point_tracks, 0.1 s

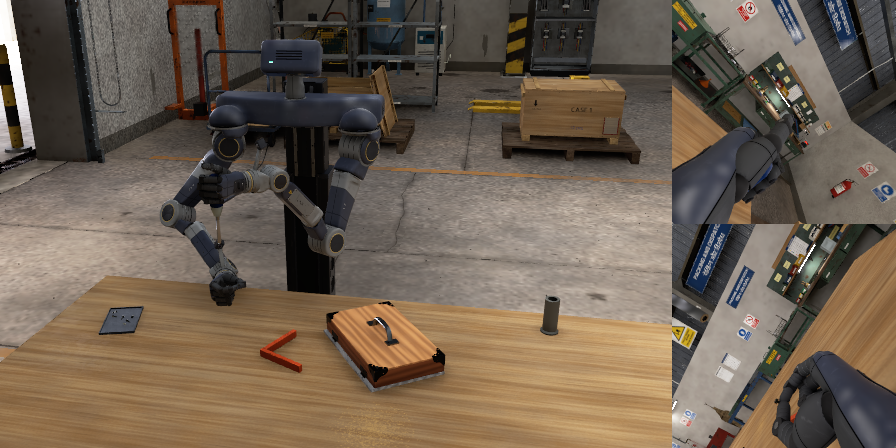R -264 178 1879, 75 8 -66, -65 27 -71, 0, tips 18 38 106, 19 51 108, 7 45 62, -10 43 56, -22 42 51. L -375 -117 1783, -100 -7 -5, -2 -33 94, 0, tips 65 -95 79, 21 -41 77, 5 -38 76, -11 -37 75, -29 -47 76. Base. Camera 946, -1 -93 -35
0: (210.9, 282.0, 1.958)
1: (241.3, 286.7, 1.886)
2: (235.8, 289.2, 1.872)
3: (0.018, 0.038, 0.106)
4: (0.019, 0.051, 0.108)
5: (0.007, 0.045, 0.062)
6: (-0.010, 0.043, 0.056)
7: (-0.022, 0.042, 0.051)
10: (237.0, 181.3, 1.789)
11: (191.3, 176.8, 1.793)
12: (189.9, 178.8, 1.774)
13: (0.065, -0.095, 0.079)
14: (0.021, -0.041, 0.077)
15: (0.005, -0.038, 0.076)
16: (-0.011, -0.037, 0.075)
17: (-0.029, -0.047, 0.076)
base: (0.000, 0.000, 0.000)

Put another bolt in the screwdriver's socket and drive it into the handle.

0: (211.0, 281.9, 1.958)
1: (241.4, 286.6, 1.886)
2: (235.9, 289.1, 1.872)
3: (0.018, 0.042, 0.104)
4: (0.020, 0.048, 0.105)
5: (0.007, 0.045, 0.063)
6: (-0.010, 0.043, 0.055)
7: (-0.021, 0.041, 0.051)
10: (242.4, 185.6, 1.797)
11: (196.0, 182.2, 1.791)
12: (195.4, 184.2, 1.772)
13: (0.064, -0.096, 0.079)
14: (0.021, -0.042, 0.072)
15: (0.005, -0.040, 0.070)
16: (-0.012, -0.038, 0.069)
17: (-0.029, -0.047, 0.075)
